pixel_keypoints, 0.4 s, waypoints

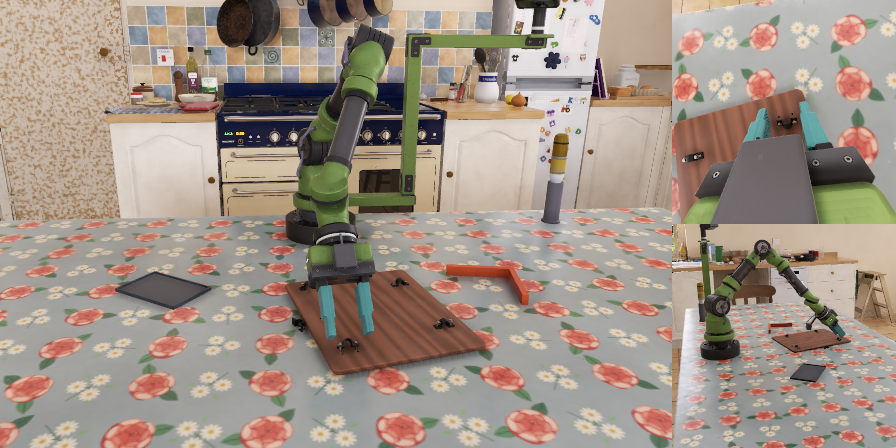R 19 151 794, 14 91 -38, -98 6 -21, 44. Camera 433, 1 -95 -31

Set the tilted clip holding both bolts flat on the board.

R500551511532662512489668512
